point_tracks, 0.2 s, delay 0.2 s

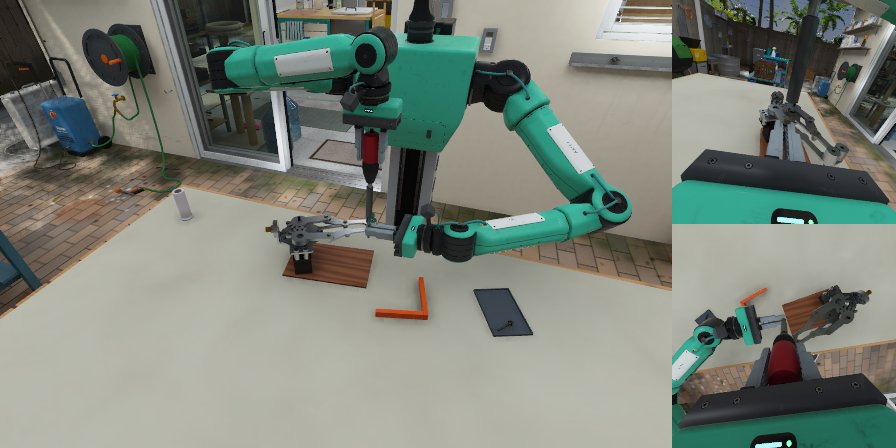R 75 -149 772, 3 79 61, -93 -20 31, 37. L 88 15 893, -91 -13 39, 39 -57 72, 5. Base. Camera 1510, -3 -79 -61
0: (371.6, 98.7, 0.698)
1: (382.5, 156.3, 0.763)
2: (357.4, 152.5, 0.780)
10: (418.0, 236.0, 0.846)
11: (371.6, 226.2, 0.902)
12: (368.4, 231.9, 0.884)
base: (0.000, 0.000, 0.000)

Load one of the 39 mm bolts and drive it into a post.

0: (371.6, 105.7, 0.704)
1: (374.2, 161.0, 0.775)
2: (365.4, 159.6, 0.781)
10: (418.0, 236.0, 0.846)
11: (371.3, 226.7, 0.900)
12: (368.7, 231.4, 0.886)
